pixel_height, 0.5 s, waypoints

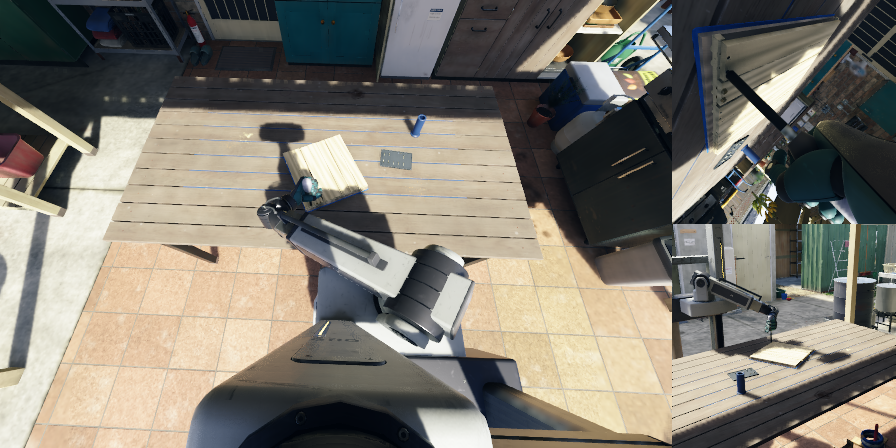R -42 746 432, 99 8 14, -15 19 97, 0, tips 35 65 102, 18 32 74, 5 29 74, -8 26 68, -20 27 70. Base. Camera 884, 0 93 36, 100 0 0

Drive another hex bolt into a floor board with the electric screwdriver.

R324189137500500499500t499501499i501499499m500500500r500502487l502500481 B500500500
